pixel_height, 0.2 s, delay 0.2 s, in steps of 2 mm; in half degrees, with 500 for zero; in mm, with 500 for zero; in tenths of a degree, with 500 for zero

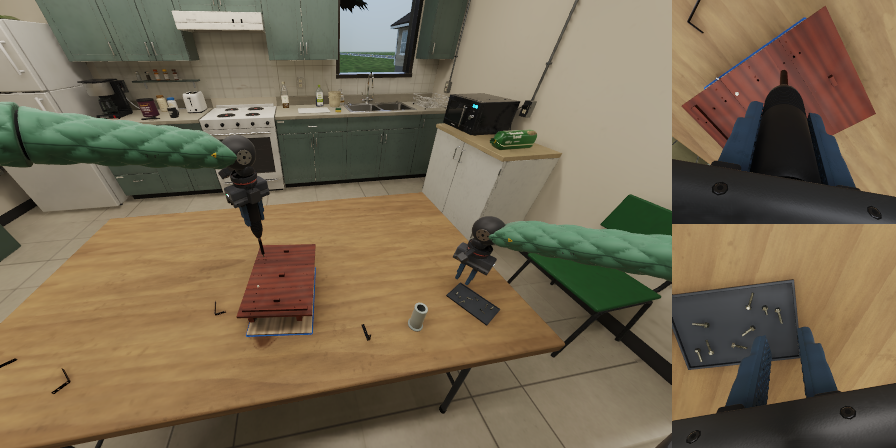R 448 646 548, -6 100 -4, -69 -2 73, 24. L -254 421 594, -1 100 0, 69 1 72, 36. Base. Camera 1489, 0 60 80, 100 0 0

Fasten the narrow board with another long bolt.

R461283407503498493505 L254224522500494500464 B500500500
